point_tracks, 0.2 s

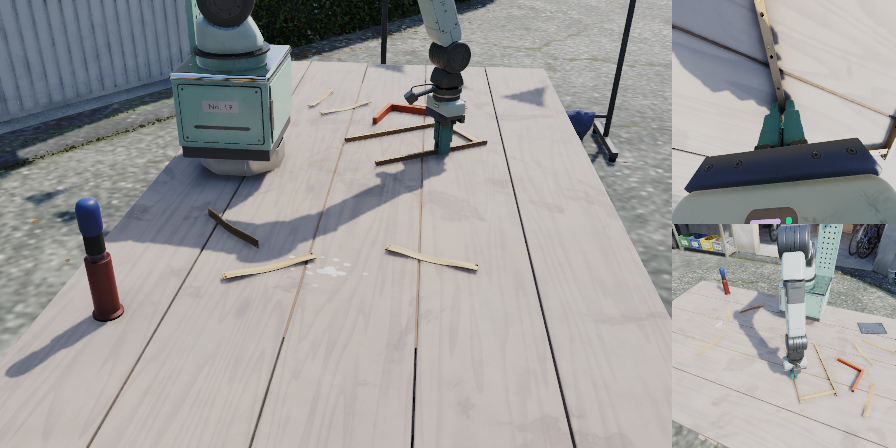R 254 -183 1610, 0 88 48, -42 -43 79, 8. Camera 634, 0 -88 -48
0: (445.0, 97.9, 1.553)
1: (444.3, 148.5, 1.599)
2: (438.0, 144.5, 1.621)

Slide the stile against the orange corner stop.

0: (448.3, 95.8, 1.566)
1: (447.2, 145.3, 1.616)
2: (441.6, 142.7, 1.631)
